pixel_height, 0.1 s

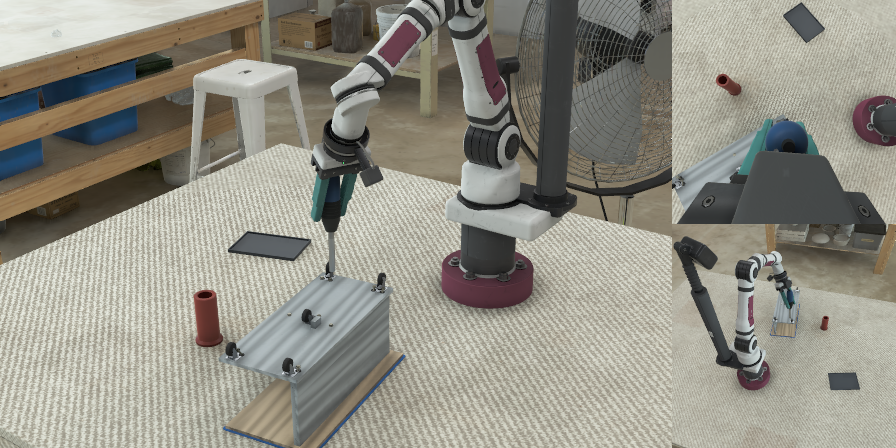R -32 637 1477, -19 91 38, 90 1 44, 33. Camera 887, -1 41 91, 100 3 0

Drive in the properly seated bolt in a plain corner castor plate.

R339206261500487499490
